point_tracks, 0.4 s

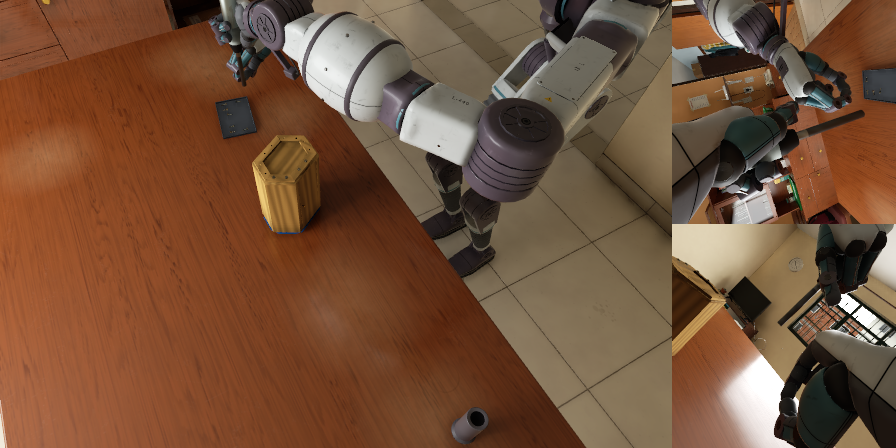R -238 -360 1220, -46 73 51, -41 34 -85, 0, tips 24 50 132, 28 66 134, 9 54 83. L -274 -381 1010, -91 22 36, -6 77 -63, 0, tips 84 -118 98, 31 -43 87, 7 -40 73. Base. Camera 1008, 1 -55 -83
0: (257.8, 34.5, 1.159)
1: (242.1, 78.5, 1.229)
2: (237.5, 79.3, 1.212)
3: (0.024, 0.050, 0.132)
4: (0.028, 0.066, 0.134)
5: (0.009, 0.054, 0.083)
10: (251.5, 17.7, 0.967)
11: (201.1, 41.4, 1.004)
12: (203.4, 36.3, 1.016)
13: (0.084, -0.118, 0.098)
14: (0.031, -0.043, 0.087)
15: (0.007, -0.040, 0.073)
base: (0.000, 0.000, 0.000)

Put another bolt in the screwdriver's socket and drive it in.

0: (266.4, 33.7, 1.156)
1: (244.0, 77.0, 1.212)
2: (241.6, 77.9, 1.193)
3: (0.024, 0.052, 0.131)
4: (0.028, 0.065, 0.134)
10: (251.5, 17.1, 0.966)
11: (201.3, 41.2, 1.003)
12: (203.5, 36.0, 1.016)
13: (0.083, -0.118, 0.098)
14: (0.031, -0.044, 0.081)
15: (0.007, -0.045, 0.070)
